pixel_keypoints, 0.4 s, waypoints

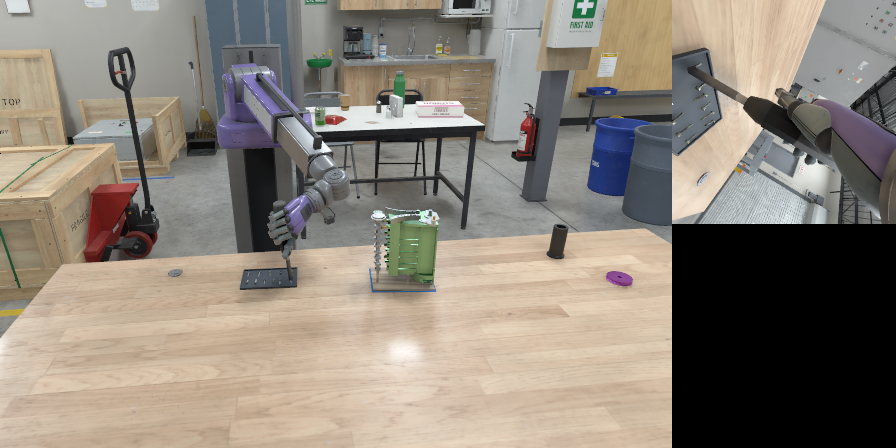R -179 24 1183, -94 30 15, 2 49 -87, 0, tips 65 96 79, 22 48 91, 5 39 86, -11 35 81, -28 43 77. Base. Camera 659, -1 -91 -42

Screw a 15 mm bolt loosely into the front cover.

R473488508428514486429520486t499499501i500499497m500499495r500500497l500500500 B500500500
